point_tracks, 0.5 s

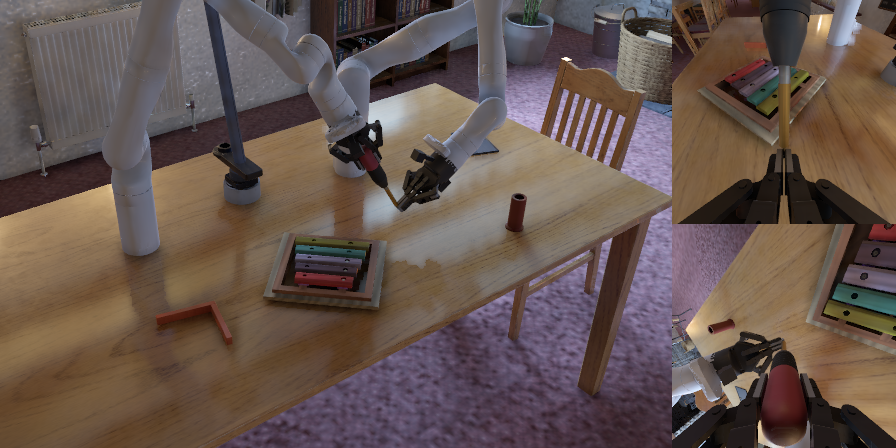R 73 -154 1825, 43 60 67, -88 43 18, 35. L 173 -55 1956, -70 71 2, -48 -49 73, 2. Camera 1126, 2 -83 -55
0: (344.4, 121.2, 1.744)
1: (376.8, 151.5, 1.820)
2: (355.8, 161.9, 1.830)
10: (438.1, 166.9, 1.954)
11: (401.9, 199.1, 1.964)
12: (406.6, 203.1, 1.948)

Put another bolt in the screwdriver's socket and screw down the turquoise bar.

0: (344.3, 121.0, 1.744)
1: (369.8, 154.5, 1.824)
2: (362.4, 158.8, 1.826)
10: (438.3, 166.8, 1.954)
11: (402.2, 199.2, 1.963)
12: (406.6, 202.9, 1.949)
